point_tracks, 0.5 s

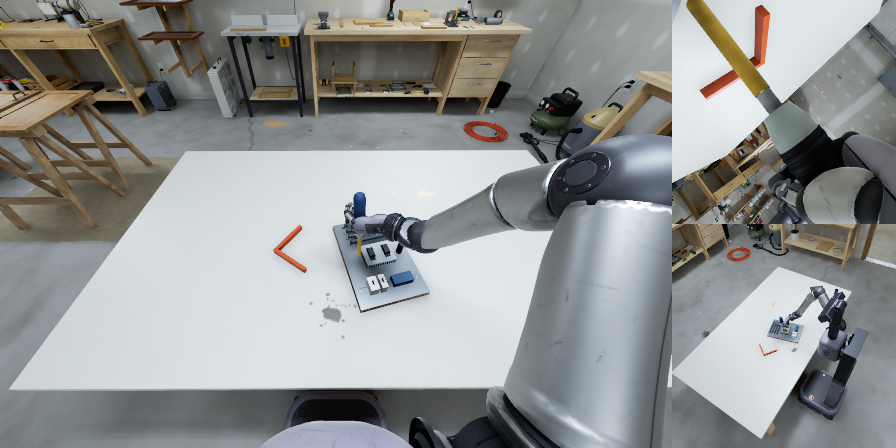R 53 -37 619, -27 -61 74, -93 37 -4, 0, tips 14 55 98, 18 60 105, 4 32 102, -11 49 102. Base. Head 0 50. Camera 1408, 0 -65 -76
0: (372.3, 239.1, 0.530)
1: (358.3, 207.9, 0.619)
2: (351.4, 210.6, 0.618)
3: (0.014, 0.055, 0.098)
4: (0.018, 0.060, 0.105)
5: (0.004, 0.032, 0.102)
6: (-0.011, 0.049, 0.102)
base: (0.000, 0.000, 0.000)
head: (-0.001, 0.866)

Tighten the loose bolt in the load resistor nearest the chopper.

0: (404.9, 249.5, 0.500)
1: (394.2, 220.2, 0.602)
2: (386.7, 222.5, 0.604)
3: (0.016, 0.069, 0.090)
4: (0.017, 0.054, 0.104)
5: (0.005, 0.029, 0.099)
